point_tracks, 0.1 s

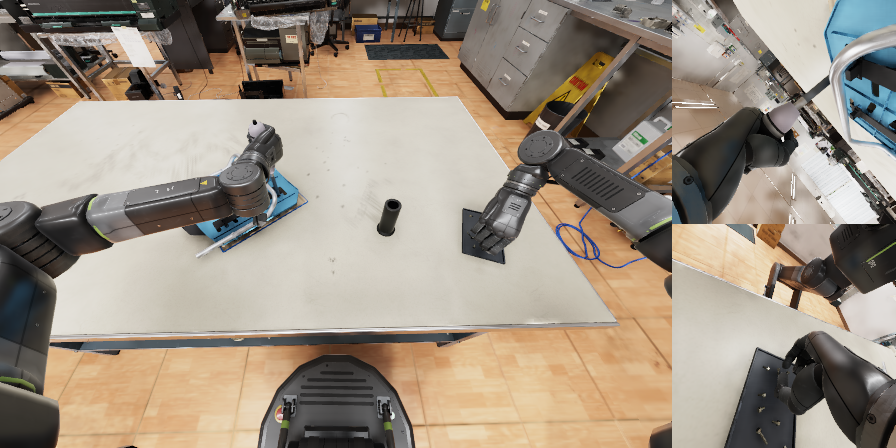R 364 49 546, -6 59 81, -51 68 -53, 0, tips 17 36 106, 19 58 108, 7 43 74, -10 40 66, -21 39 59. L -207 -201 544, -67 -55 50, -74 45 -49, 0, tips 36 -62 104, 20 -35 71, 6 -34 71, -9 -30 68, -21 -28 66. Base. Camera 1251, 0 -59 -81
0: (520.1, 212.1, 0.449)
1: (485.0, 239.9, 0.551)
2: (483.7, 245.9, 0.541)
3: (0.017, 0.036, 0.106)
4: (0.019, 0.058, 0.108)
5: (0.007, 0.043, 0.074)
6: (-0.010, 0.040, 0.066)
7: (-0.021, 0.039, 0.059)
10: (276.3, 160.4, 0.484)
11: (245.9, 141.2, 0.539)
12: (253.6, 139.0, 0.549)
13: (0.036, -0.062, 0.104)
14: (0.020, -0.035, 0.071)
15: (0.006, -0.034, 0.071)
16: (-0.009, -0.030, 0.068)
17: (-0.021, -0.028, 0.066)
base: (0.000, 0.000, 0.000)

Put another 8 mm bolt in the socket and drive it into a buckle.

0: (520.2, 212.1, 0.449)
1: (485.0, 240.0, 0.551)
2: (483.8, 245.9, 0.541)
3: (0.017, 0.037, 0.106)
4: (0.018, 0.058, 0.108)
5: (0.007, 0.043, 0.075)
10: (277.2, 159.7, 0.484)
11: (246.9, 140.8, 0.540)
12: (254.6, 138.6, 0.550)
13: (0.035, -0.066, 0.102)
14: (0.021, -0.046, 0.056)
15: (0.005, -0.044, 0.055)
16: (-0.011, -0.042, 0.049)
17: (-0.022, -0.041, 0.046)
